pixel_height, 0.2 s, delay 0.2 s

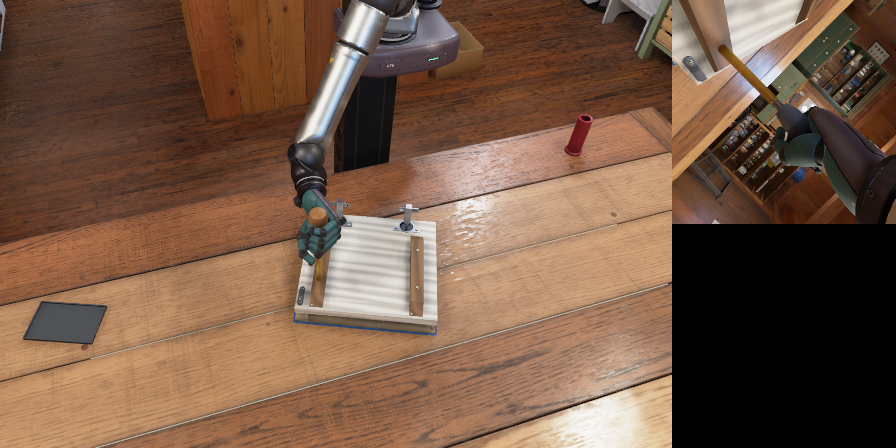R -55 872 711, -46 7 -88, 86 27 -43, 0, tips 35 63 103, 20 36 70, 5 35 71, -9 29 71, -21 27 71. Base. Camera 1087, 1 74 68, 100 -1 0

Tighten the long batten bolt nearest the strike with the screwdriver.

R302258212499500500500t499503498i501509490m498509481r499512475l500511474 B500500500
